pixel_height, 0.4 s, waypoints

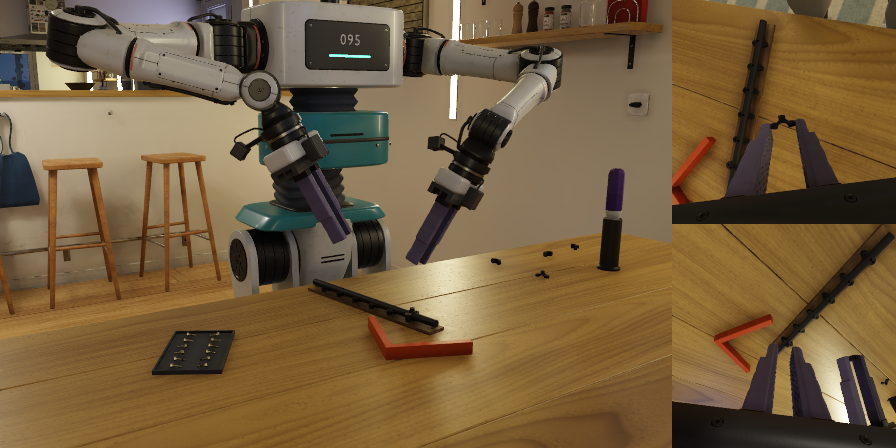R 5 222 1003, 48 88 -3, 35 -16 92, 16. L 151 291 1112, -46 89 3, 49 23 84, 29. Base. Camera 379, 0 20 98, 100 0 0

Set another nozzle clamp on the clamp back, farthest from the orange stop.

R376226159487481482500 L427256094517475518472 B500500500
